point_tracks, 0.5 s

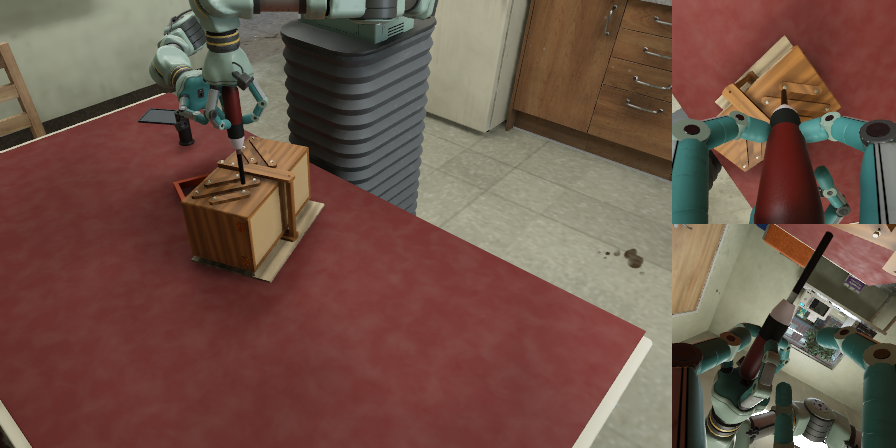R -234 -229 1126, 62 55 -55, 78 -39 49, 70, tips 0 -43 147, 37 21 146, -38 21 147. L -198 -197 1072, 2 81 58, -52 51 -69, 26, tips 0 22 132, 19 -10 132, -16 -9 131. Base. Camera 835, -1 -79 -61
0: (193.2, 87.5, 1.192)
1: (201.6, 118.2, 1.103)
2: (240.2, 105.7, 1.148)
3: (0.000, -0.043, 0.147)
4: (0.037, 0.021, 0.146)
5: (-0.038, 0.021, 0.147)
10: (225.3, 62.4, 1.002)
11: (226.3, 127.0, 1.057)
12: (241.3, 118.1, 1.088)
13: (0.000, 0.022, 0.132)
14: (0.019, -0.010, 0.132)
15: (-0.016, -0.009, 0.131)
base: (0.000, 0.000, 0.000)

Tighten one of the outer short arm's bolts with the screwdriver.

0: (193.2, 87.4, 1.192)
1: (201.5, 118.2, 1.103)
2: (240.3, 105.6, 1.148)
4: (0.038, 0.021, 0.146)
5: (-0.038, 0.022, 0.146)
10: (225.1, 66.1, 1.003)
11: (232.0, 129.4, 1.061)
12: (236.2, 122.4, 1.086)
13: (0.001, 0.006, 0.120)
14: (-0.001, 0.005, 0.113)
15: (-0.004, -0.005, 0.124)
